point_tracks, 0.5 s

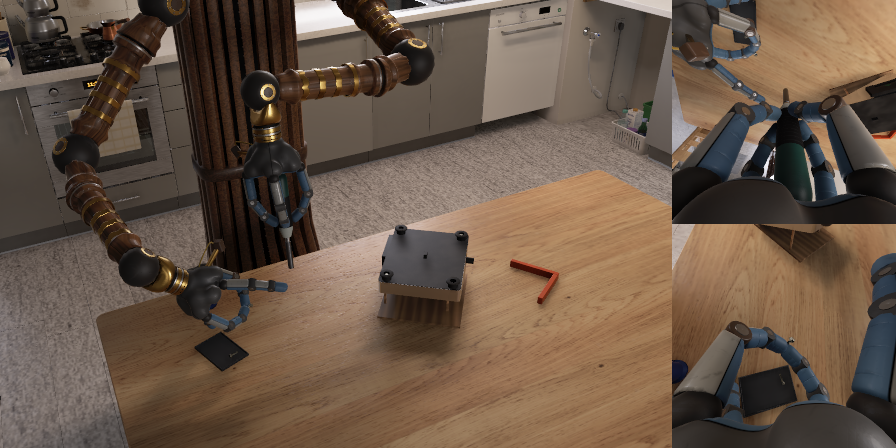R -204 195 1551, 73 37 57, 0 84 -54, 0, tips 0 -7 162, 135 0 166, 0 8 162, -135 0 167. L -121 -14 1478, 12 93 36, -10 -35 93, 23, tips 0 22 178, 15 -4 177, -7 -21 177, -29 7 177. Base. Camera 1832, -4 -86 -51
0: (203.7, 290.6, 1.482)
1: (247.5, 303.0, 1.557)
2: (246.9, 310.8, 1.546)
3: (0.000, -0.007, 0.162)
4: (0.135, 0.000, 0.166)
5: (0.000, 0.008, 0.162)
6: (-0.135, 0.000, 0.167)
10: (271.7, 164.9, 1.435)
11: (280.1, 213.5, 1.498)
12: (280.4, 220.1, 1.457)
13: (0.000, 0.022, 0.178)
14: (0.015, -0.004, 0.177)
15: (-0.007, -0.021, 0.177)
16: (-0.029, 0.007, 0.177)
base: (0.000, 0.000, 0.000)

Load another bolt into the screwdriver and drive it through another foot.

0: (209.4, 291.7, 1.483)
1: (258.6, 291.8, 1.546)
2: (260.0, 299.0, 1.534)
3: (0.000, -0.006, 0.161)
4: (0.137, 0.000, 0.165)
5: (0.000, 0.004, 0.159)
6: (-0.137, 0.000, 0.164)
10: (271.6, 164.4, 1.434)
11: (280.1, 214.2, 1.490)
12: (280.4, 218.5, 1.464)
13: (0.005, 0.001, 0.164)
14: (-0.007, 0.001, 0.163)
15: (-0.009, 0.016, 0.150)
16: (0.011, -0.002, 0.149)
